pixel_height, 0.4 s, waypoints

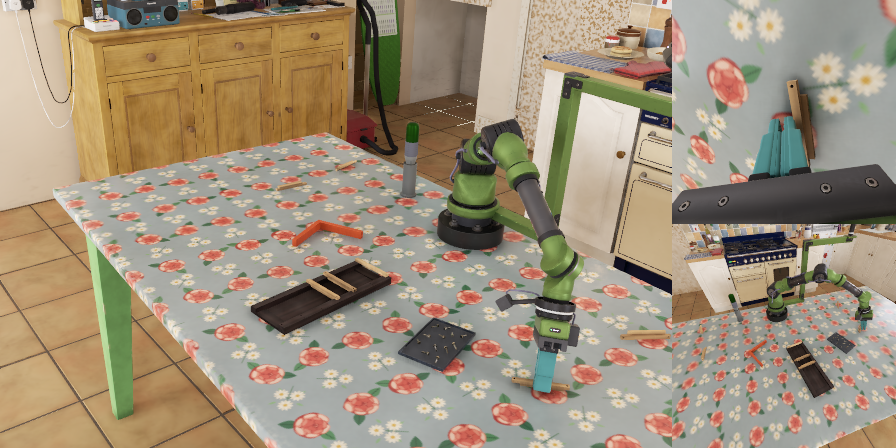R 383 795 1011, -12 93 -36, 19 37 91, 4. Camera 814, 1 43 90, 100 -2 0

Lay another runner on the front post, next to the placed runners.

R541368019500501500503
